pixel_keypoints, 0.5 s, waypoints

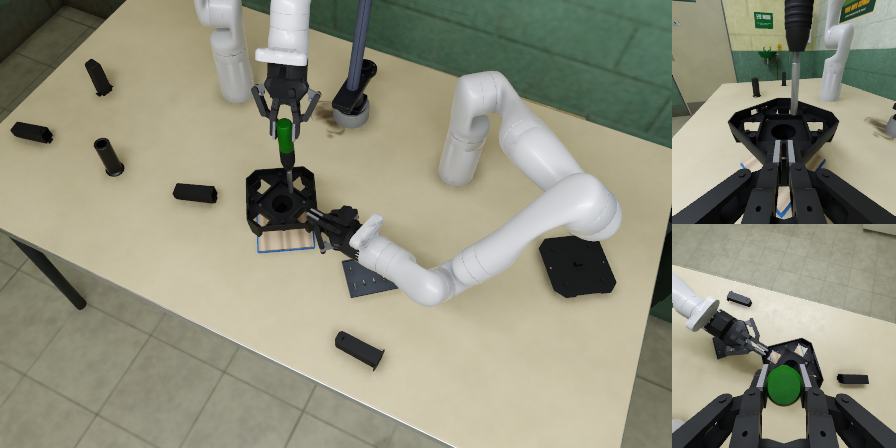R -100 -189 1136, -8 88 47, -99 -14 8, 31. L -41 -12 1280, -75 -43 49, 64 -65 40, 5. Camera 1987, 1 -52 -85

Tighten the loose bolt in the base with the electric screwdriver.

R413275510419366511410366509 L522528502485485503476498501
